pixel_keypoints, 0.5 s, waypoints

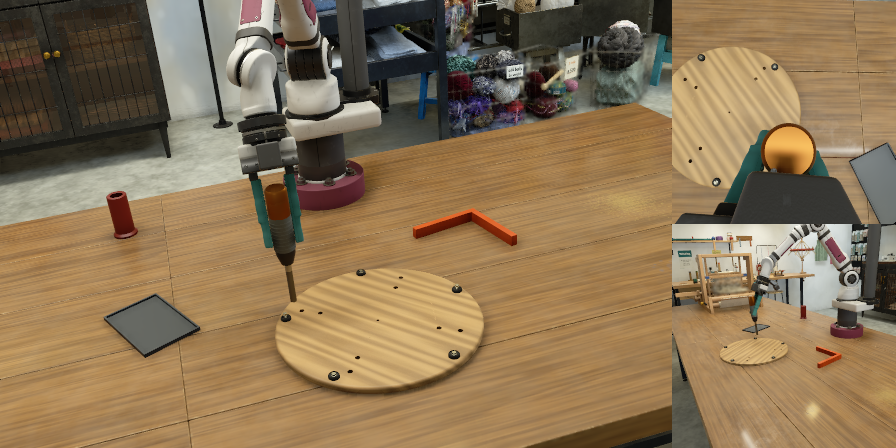R -76 18 1055, 18 98 6, -98 19 -11, 33. Camera 634, -10 -89 -45

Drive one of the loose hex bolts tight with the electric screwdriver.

R417402512441520502427526505
